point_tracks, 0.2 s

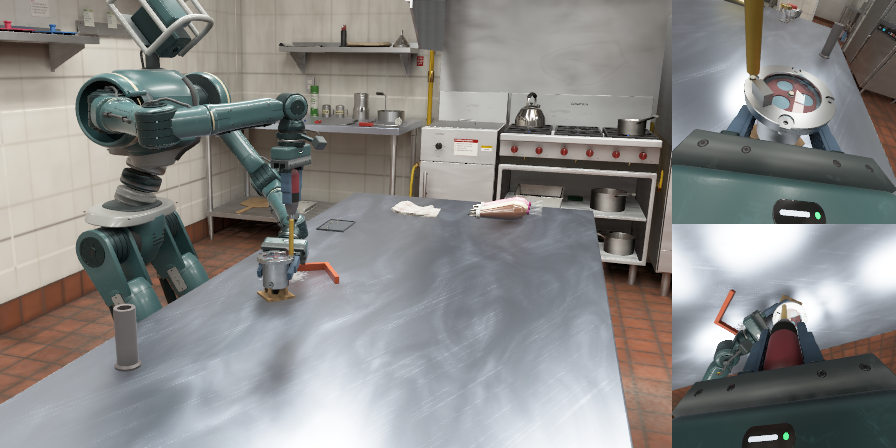R -103 -62 1549, -1 97 22, -43 20 -88, 36. L -146 116 1599, -18 51 -84, -98 -6 17, 63. Base. Camera 553, 1 -97 -24
0: (290.3, 144.8, 1.522)
1: (296.5, 194.5, 1.573)
2: (284.9, 198.5, 1.524)
10: (286.4, 244.7, 1.700)
11: (257.7, 270.3, 1.606)
12: (291.0, 272.8, 1.591)
base: (0.000, 0.000, 0.000)

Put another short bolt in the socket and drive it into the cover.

0: (290.3, 144.5, 1.522)
1: (292.9, 195.5, 1.557)
2: (288.8, 196.9, 1.540)
10: (286.5, 245.7, 1.700)
11: (259.7, 271.5, 1.606)
12: (289.0, 274.0, 1.593)
